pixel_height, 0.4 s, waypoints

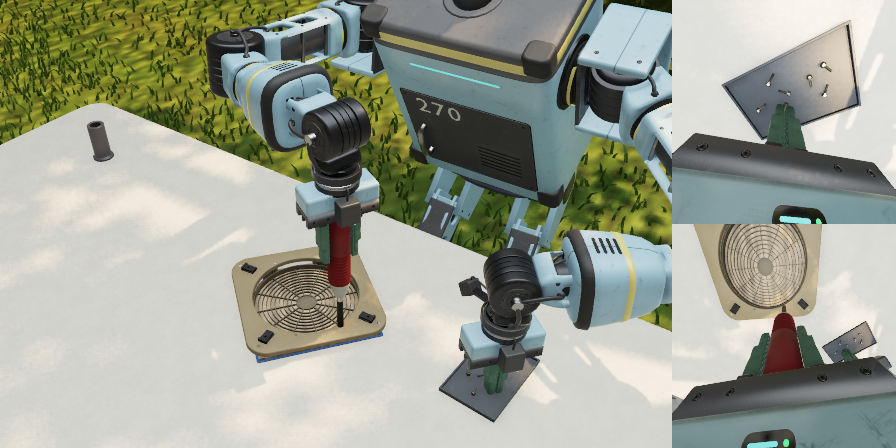R -11 647 785, 0 100 1, 91 0 41, 36. L 222 822 670, 0 100 0, 97 0 23, 2. Base. Camera 837, -1 61 80, 100 2 0

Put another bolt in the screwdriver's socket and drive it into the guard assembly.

R357222238500500500490 L474356051538500509498
